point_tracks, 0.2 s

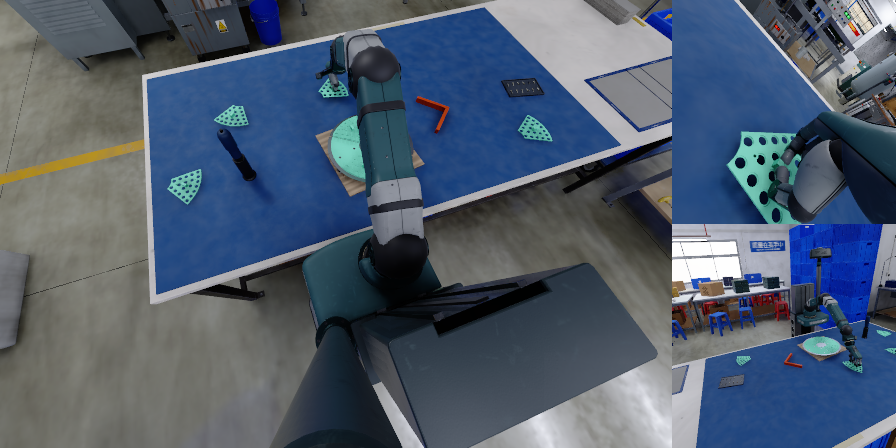R -8 -557 921, 8 35 93, -26 -90 35, 0, tips 18 37 105, 19 56 107, 6 45 63. Base. Camera 676, 0 -36 -93
0: (330.3, 57.2, 0.809)
1: (333.7, 89.2, 0.918)
2: (332.4, 85.9, 0.925)
3: (0.018, 0.037, 0.105)
4: (0.019, 0.056, 0.107)
5: (0.006, 0.045, 0.063)
base: (0.000, 0.000, 0.000)

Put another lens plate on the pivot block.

0: (330.2, 56.6, 0.807)
1: (333.7, 88.7, 0.916)
2: (332.4, 85.4, 0.923)
3: (0.019, 0.041, 0.104)
4: (0.020, 0.050, 0.104)
